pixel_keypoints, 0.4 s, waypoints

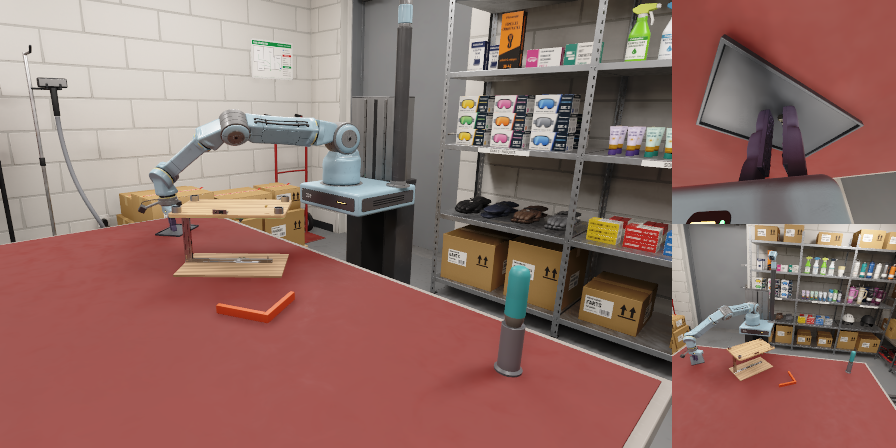R -610 11 1626, 5 95 30, -60 -21 77, 11. Base. Camera 450, 1 -97 -26

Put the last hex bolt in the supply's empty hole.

R332456500337504502336503497 B500500500
